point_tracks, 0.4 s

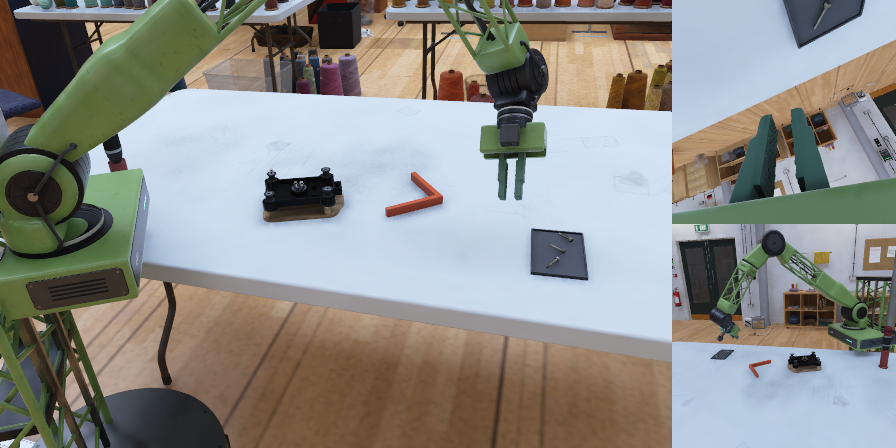R 310 -41 1060, -12 97 -22, 89 1 -45, 16. Base. Camera 653, -7 -85 -52
0: (512.6, 136.8, 1.086)
1: (498.5, 200.0, 1.068)
2: (519.4, 199.8, 1.052)
base: (0.000, 0.000, 0.000)

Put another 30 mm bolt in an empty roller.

0: (552.3, 160.1, 1.074)
1: (521.0, 219.1, 1.069)
2: (540.7, 223.5, 1.047)
